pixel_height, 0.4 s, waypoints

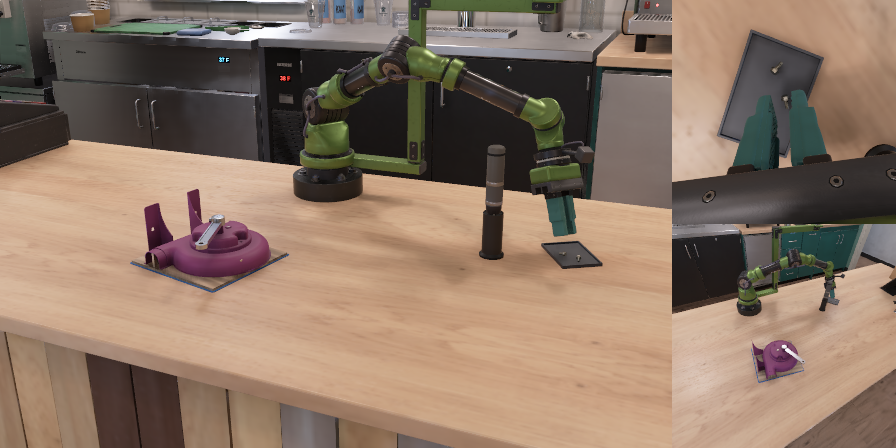R 424 559 1416, 13 92 -37, -80 -12 -58, 15. Camera 614, -1 36 93, 100 2 0

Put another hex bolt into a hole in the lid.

R567246024500500500501
